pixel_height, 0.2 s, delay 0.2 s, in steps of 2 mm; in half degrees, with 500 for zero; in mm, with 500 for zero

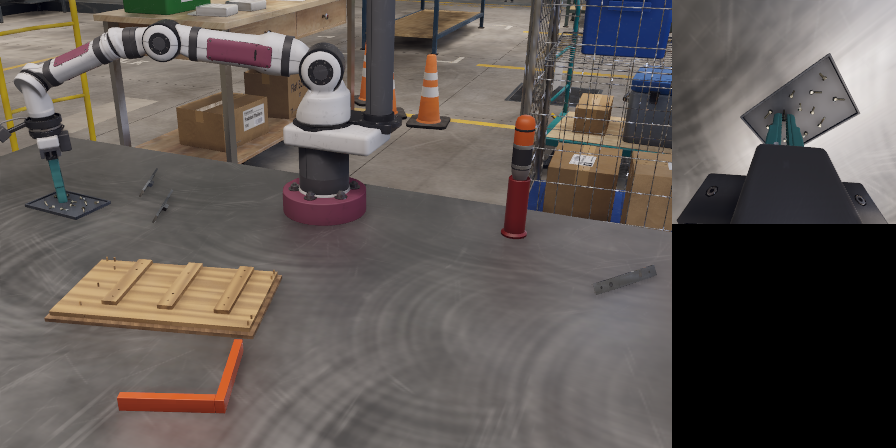R -582 543 1358, 5 100 3, 37 1 -93, 6. Camera 1318, 0 41 91, 100 1 0

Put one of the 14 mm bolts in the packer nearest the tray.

R060189395500500500494
